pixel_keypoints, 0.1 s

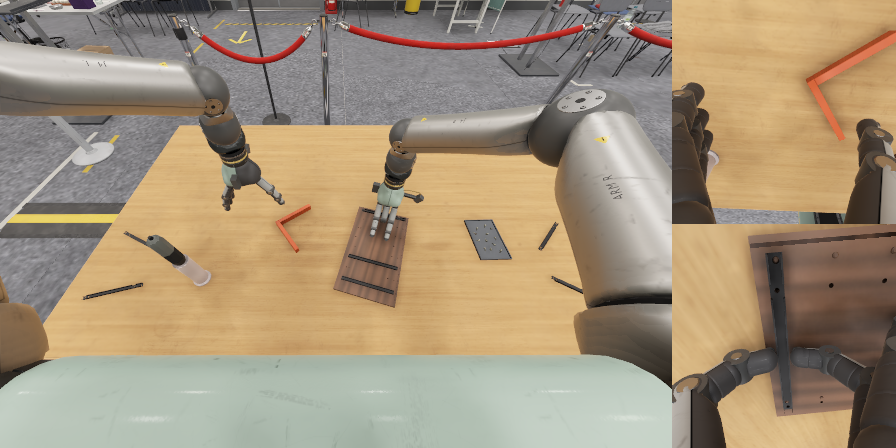R 165 -30 779, -3 61 79, -29 75 -59, 9, tips 0 -14 128, 23 94 136, 0 13 130, -23 94 136. L -236 -69 654, 0 57 82, 100 0 0, 126, tips 0 76 145, 23 -74 147, 0 -74 147, -23 -74 147. Base. Head 0 55. Camera 631, 0 -57 -82

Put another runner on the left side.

R554447498548479502546491494t500500500i500504497m500501501r500504497 L404416500
